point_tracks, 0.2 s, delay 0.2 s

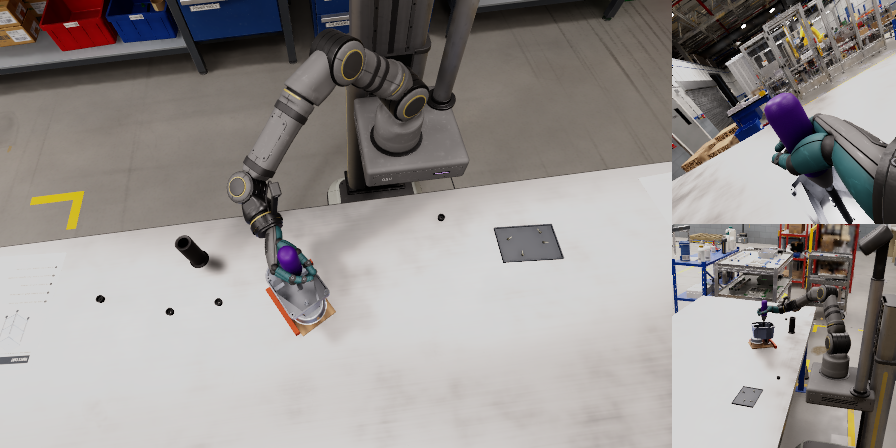R -47 91 703, 91 42 2, -38 84 -39, 0, tips 14 39 103, 18 53 104, 4 41 103. Base. Camera 870, -4 -46 -89
0: (252.6, 244.4, 0.700)
1: (312.3, 265.9, 0.707)
2: (308.0, 275.3, 0.699)
3: (0.014, 0.039, 0.103)
4: (0.018, 0.053, 0.104)
5: (0.004, 0.041, 0.103)
base: (0.000, 0.000, 0.000)

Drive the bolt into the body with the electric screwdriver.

0: (252.2, 244.2, 0.700)
1: (312.0, 265.6, 0.706)
2: (307.7, 275.1, 0.698)
3: (0.012, 0.043, 0.101)
4: (0.018, 0.051, 0.103)
5: (0.004, 0.039, 0.102)
